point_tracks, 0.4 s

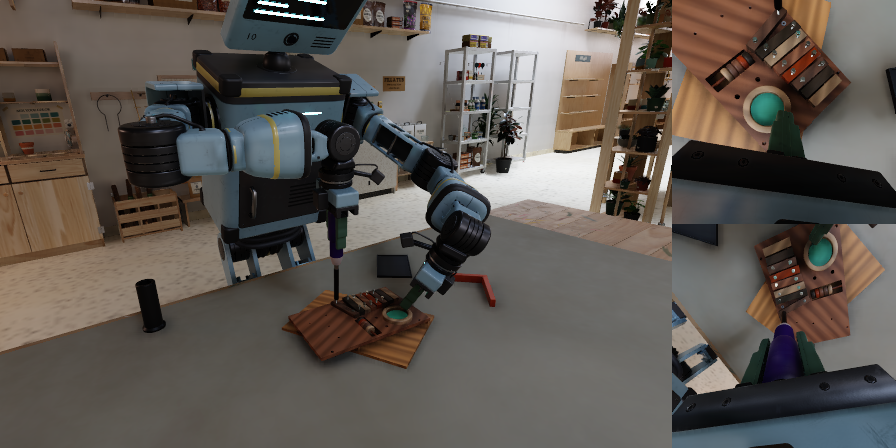R 1 31 797, 0 91 42, 39 38 -84, 34. L 155 173 826, -45 75 49, 44 -29 85, 0. Base. Camera 472, -3 -95 -31
0: (335.3, 183.8, 0.747)
1: (330.6, 232.5, 0.820)
2: (340.7, 243.2, 0.774)
10: (437.5, 264.0, 0.767)
11: (407.0, 299.7, 0.835)
12: (404.4, 304.0, 0.818)
base: (0.000, 0.000, 0.000)

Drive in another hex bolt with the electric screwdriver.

0: (338.4, 186.7, 0.731)
1: (333.6, 235.5, 0.804)
2: (341.3, 244.6, 0.771)
10: (436.7, 267.1, 0.771)
11: (406.6, 302.4, 0.839)
12: (404.0, 306.8, 0.822)
